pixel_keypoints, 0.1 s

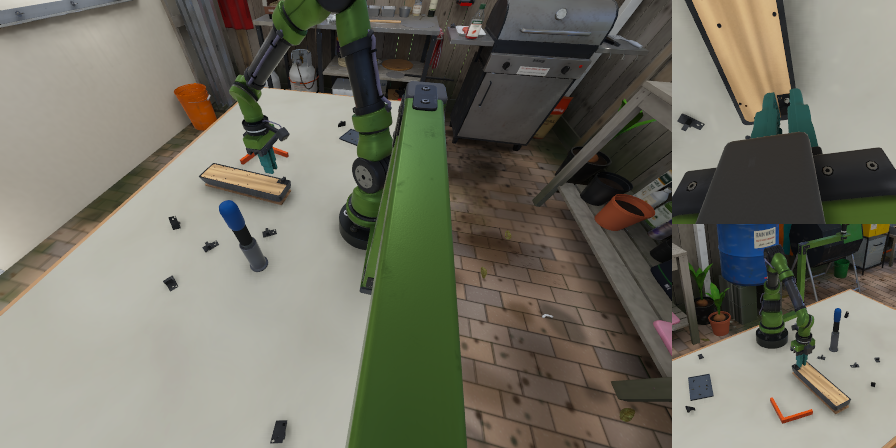R -208 -180 711, 5 63 78, 31 -75 59, 13. Camera 540, 0 -62 -78

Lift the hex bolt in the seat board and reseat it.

R422362502432420502437411502
